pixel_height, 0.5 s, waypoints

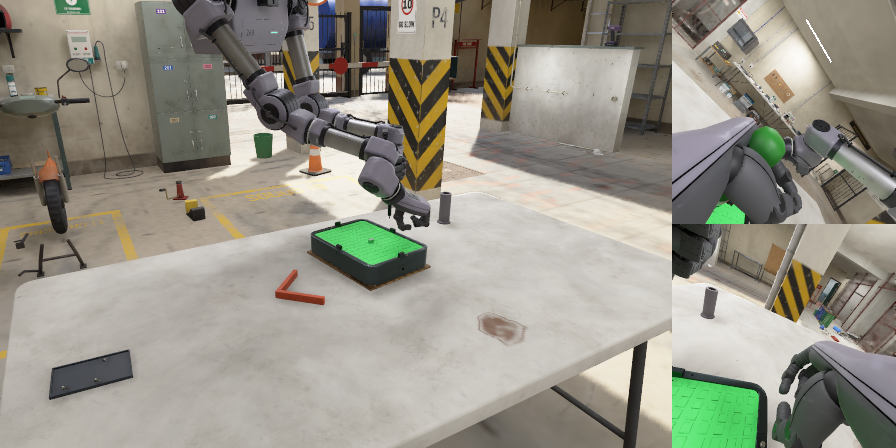R 208 504 1242, 8 98 21, 96 -13 25, 1, tips 15 35 108, 22 58 110, 5 44 74, -11 40 66, -27 38 60. L 119 360 1365, -69 1 -72, -72 1 69, 0, tips 15 -22 123, 19 -28 114, 5 -43 76, -11 -39 75, -26 -36 73. Base. Camera 641, 0 37 93, 100 1 0

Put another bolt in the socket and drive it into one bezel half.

R412228138500500500499t500500500i500500500m500500500r500500500l500500500 L377166282500500500500t505482497i499515487m500501497r500499491l500499486 B500499500
